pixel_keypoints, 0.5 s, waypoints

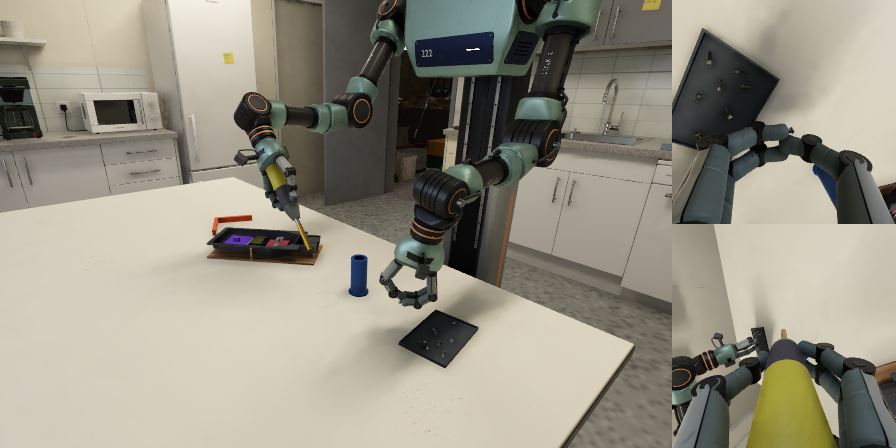R -107 -55 825, 40 89 -21, -47 40 79, 28, tips 0 -23 146, 12 22 146, -12 22 146. L 133 154 730, -19 88 43, -96 -26 11, 0, tips 0 4 128, 12 -4 130, -12 -2 130. Base. Camera 1221, 0 -94 -35

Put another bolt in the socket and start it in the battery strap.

R433393500455456507449466493t500522492i500480492m500480492 L562528517528585532535595525t500493495i500506497m500505497 B500500500
